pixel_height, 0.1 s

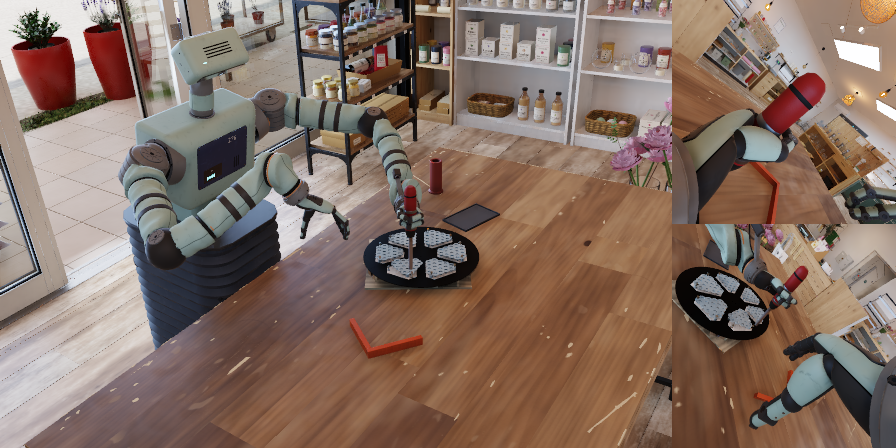R -82 791 1395, 1 100 0, 100 -1 -3, 81, tips 13 -11 103, 18 87 105, 3 89 105. L 91 801 1442, -64 -8 -76, -76 -7 65, 0, tips 29 -53 86, 17 -30 58, 5 -30 57. Base. Camera 1007, -3 48 88, 100 7 0

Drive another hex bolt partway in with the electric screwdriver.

R323233217t500500500i500501499m500500500 L393222206502518500500t499498499i501492489m500492491 B500500500
